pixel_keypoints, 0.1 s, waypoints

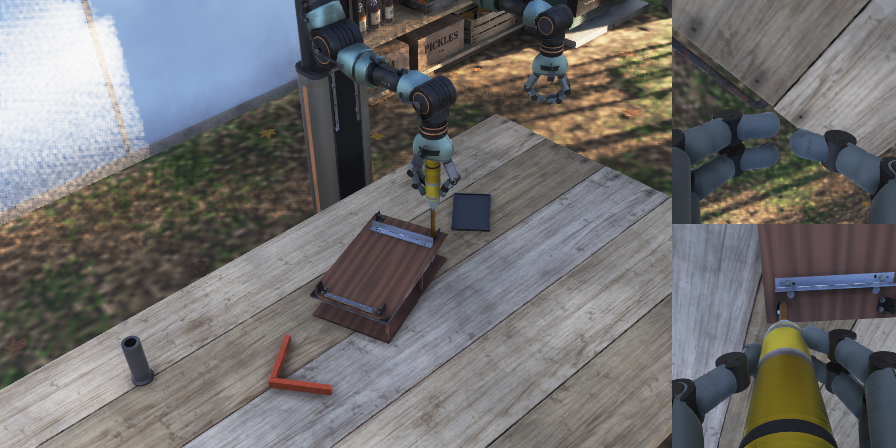R 217 -79 1717, 8 76 64, -86 -27 43, 23, tips 0 -21 144, 12 20 146, -12 18 146. L 574 -333 2107, 8 78 63, -97 -8 22, 6, tips 0 12 129, 12 -11 130, -12 -11 131. Base. Camera 2012, -8 -77 -63

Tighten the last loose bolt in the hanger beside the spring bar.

R596382502602450504590446500t500525489i500477491m500481493 L712257500702316500714317499t500500500i500500500m500500500 B500501500
